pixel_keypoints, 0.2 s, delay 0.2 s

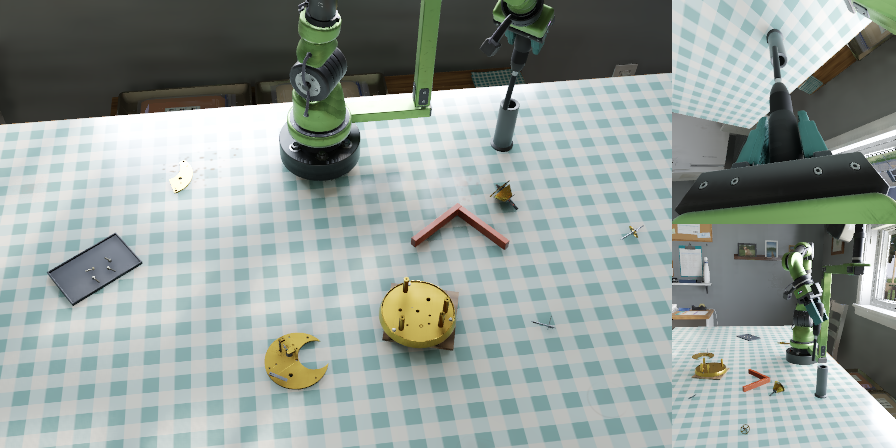R 353 -341 1508, 26 21 94, -83 -44 33, 39. Camera 1974, 0 -65 -76

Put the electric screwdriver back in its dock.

R685169508693210513683205504
